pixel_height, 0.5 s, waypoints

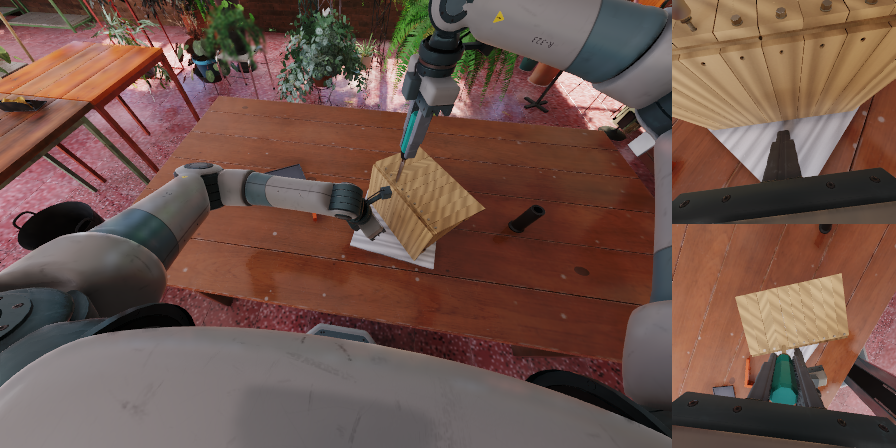R 171 353 433, 0 100 0, 12 0 -99, 28. L 141 626 373, 46 86 23, 46 0 -89, 0. Base. Camera 648, 0 85 53, 100 0 0

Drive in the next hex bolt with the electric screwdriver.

R406150286500500500472 L377230010499500502500 B500500500
